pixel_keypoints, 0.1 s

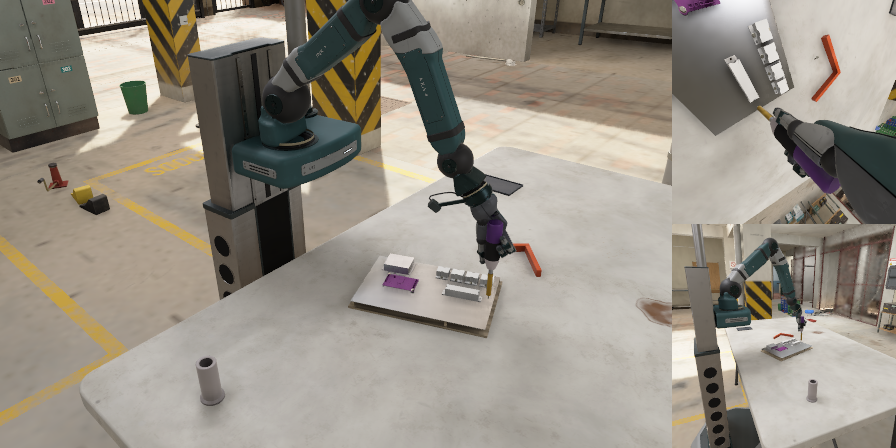R 362 75 1196, 29 83 -47, 55 26 79, 0, tips 73 91 79, 22 52 86, 5 44 73. Base. Camera 815, -4 -88 -48

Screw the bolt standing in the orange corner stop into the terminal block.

R646483502667551503670554503t492504501i500498495m500501494
